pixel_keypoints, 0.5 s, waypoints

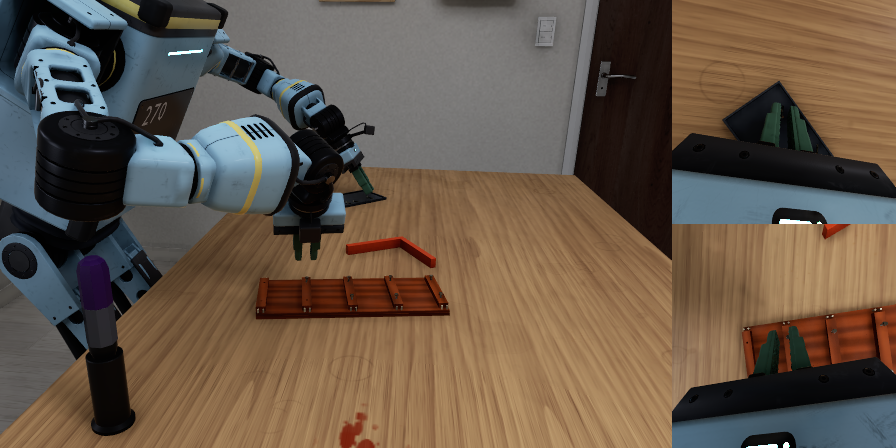R -51 47 966, -8 66 75, 99 -3 13, 15. L 86 -95 1523, 52 84 16, -21 31 -93, 11. Base. Camera 431, 1 -95 -32

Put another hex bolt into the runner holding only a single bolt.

R472468500 L510398502534455502535451502
